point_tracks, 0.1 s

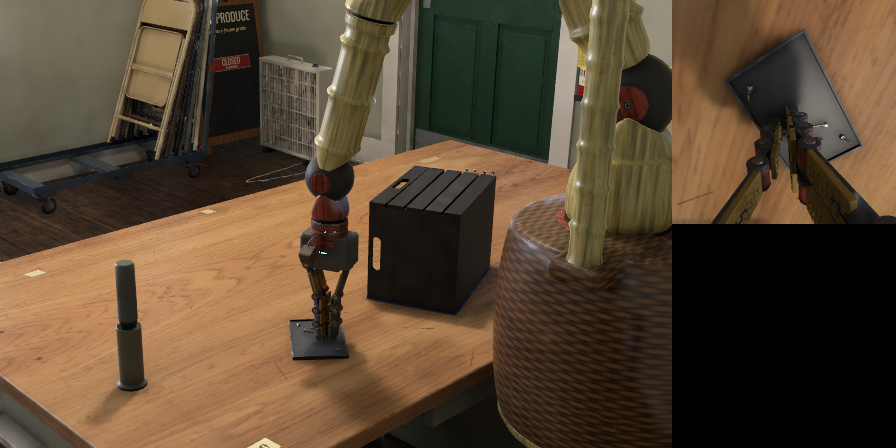R -13 182 1704, -1 94 34, -92 -14 37, 6. Base. Camera 778, 1 -94 -34
0: (328.2, 263.0, 1.664)
1: (334.3, 327.2, 1.699)
2: (321.1, 324.6, 1.709)
base: (0.000, 0.000, 0.000)

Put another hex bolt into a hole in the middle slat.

0: (329.1, 249.6, 1.657)
1: (333.7, 314.1, 1.694)
2: (323.3, 312.1, 1.701)
